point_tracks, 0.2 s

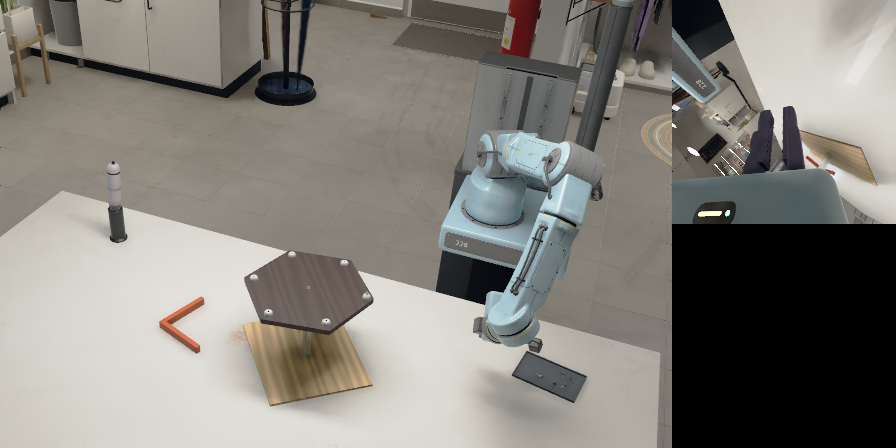R 327 240 1730, -12 25 96, -17 95 -26, 12. Base. Camera 1266, 6 -83 -56
0: (500.8, 324.9, 1.614)
1: (484.0, 324.4, 1.734)
2: (482.2, 338.7, 1.725)
base: (0.000, 0.000, 0.000)

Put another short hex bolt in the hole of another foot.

0: (512.7, 332.3, 1.618)
1: (490.7, 328.6, 1.737)
2: (492.3, 343.2, 1.730)
